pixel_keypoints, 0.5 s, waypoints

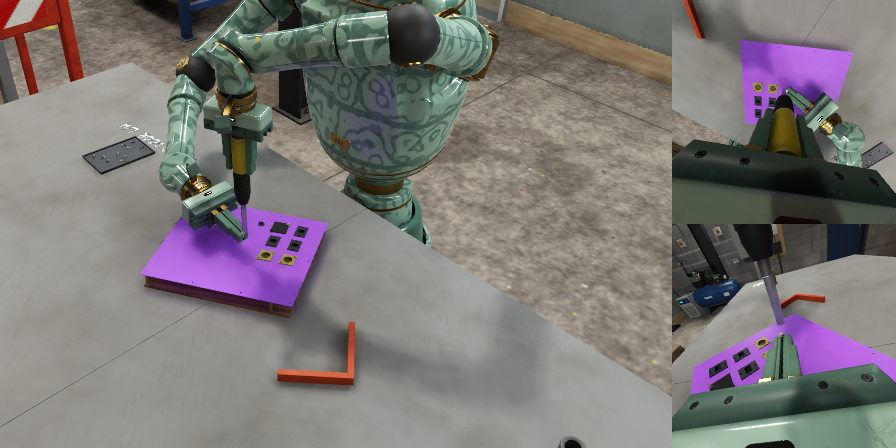R -191 20 1385, 68 61 -39, -71 42 -57, 2. L -172 -109 1261, -3 78 63, -93 -26 27, 30. Base. Camera 972, 4 -78 -63

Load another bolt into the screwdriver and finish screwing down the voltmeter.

R367460500407511499400516501 L399324509394407508413414510 B500500500
